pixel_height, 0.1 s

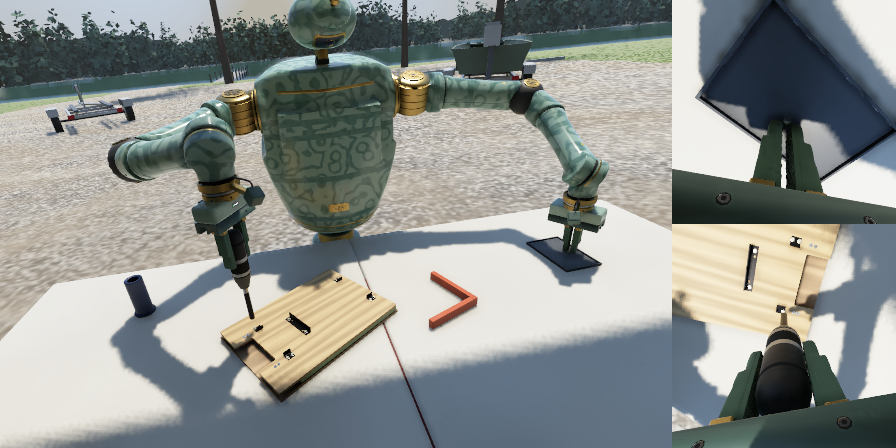R -215 334 585, 1 100 -1, -36 0 -93, 35. L 561 518 820, 6 100 6, -65 0 76, 6. Base. Camera 534, -4 44 90, 100 9 0

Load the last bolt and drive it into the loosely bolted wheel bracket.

R236255201500500500465 L569246015500500500503 B500500500
